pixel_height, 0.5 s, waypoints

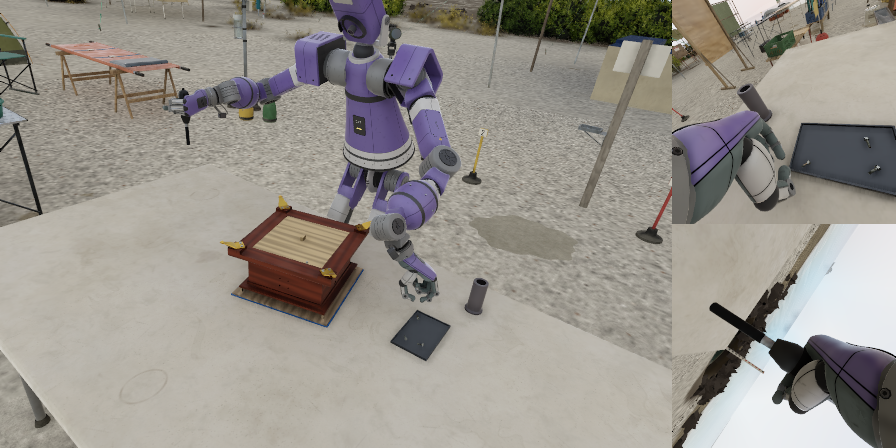R -537 425 1464, -99 10 -3, 3 8 -100, 0, tips 12 51 118, 20 32 117, 7 41 72, -10 39 69. L 267 729 908, -5 98 -18, -100 -5 -4, 3, tips 17 -34 106, 18 -60 108, 6 -43 74, -10 -40 66. Base. Camera 763, 4 49 87, 100 -7 0

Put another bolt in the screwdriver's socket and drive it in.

R164108337500500499500t517519489i502492495m500500497r500501495 L415302032500500500501t500500500i500500500m500500500r500500500 B503501500
